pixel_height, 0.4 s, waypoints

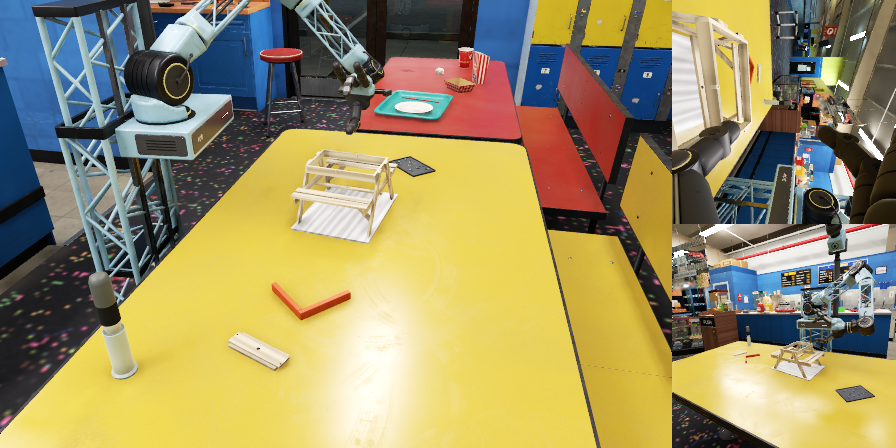R 33 455 1489, -26 13 -96, -8 -99 -12, 93, tips 0 -65 176, 30 125 157, 0 51 178, -30 124 157. Base. Camera 729, 0 49 87, 100 1 0

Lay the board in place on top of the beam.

R339119271519504492469t500514500i500500500m500481482r500500500 B500500500
